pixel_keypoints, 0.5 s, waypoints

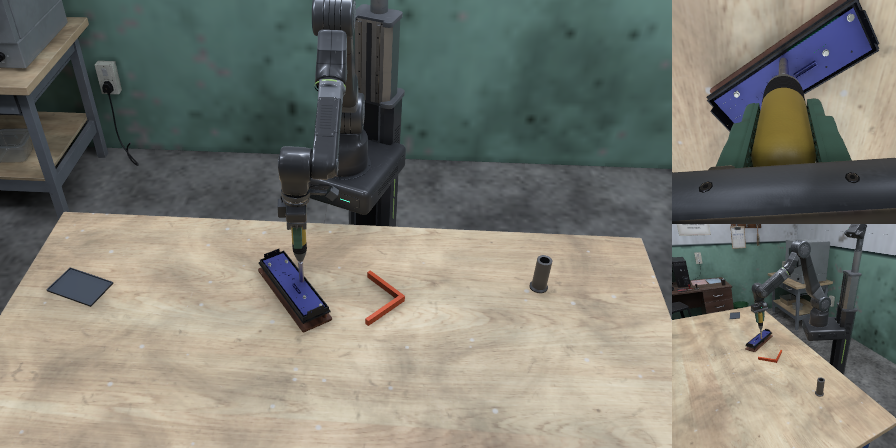R -94 34 1764, 0 76 64, 3 64 -76, 36. Base. Camera 1344, -2 -77 -64

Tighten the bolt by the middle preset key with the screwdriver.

R460463501462516494461524509
